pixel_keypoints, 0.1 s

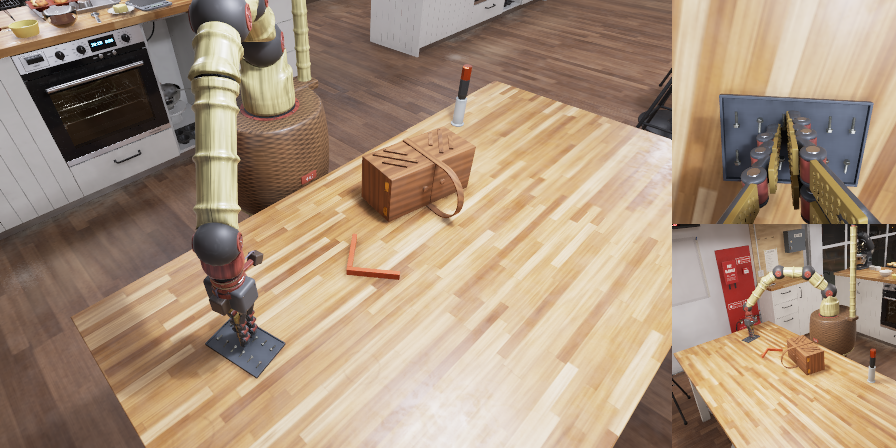R -200 237 946, 2 74 68, 89 30 -36, 6. Base. Camera 1587, -2 -74 -67

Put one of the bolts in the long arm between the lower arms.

R398606497404656496411661498
